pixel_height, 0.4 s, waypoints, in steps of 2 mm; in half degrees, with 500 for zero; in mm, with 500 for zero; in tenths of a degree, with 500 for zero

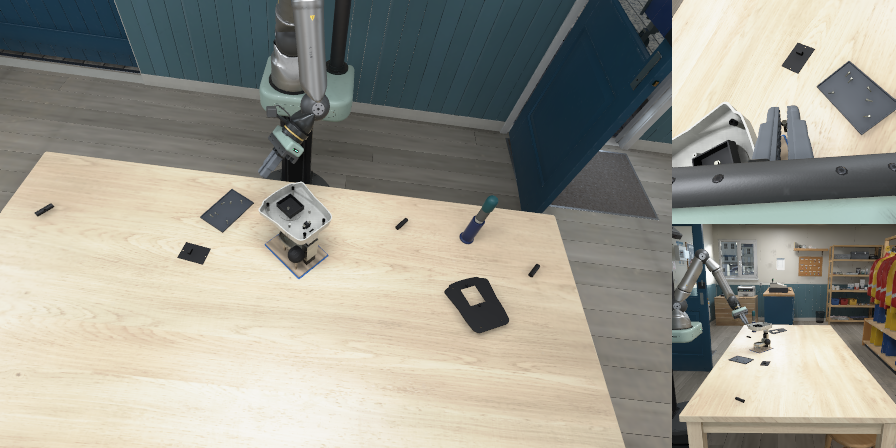R -122 793 712, -58 66 -49, -42 27 86, 6. Base. Camera 1788, 8 82 57, 100 -9 0

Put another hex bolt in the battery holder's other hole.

R287166516492486545494 B500500500
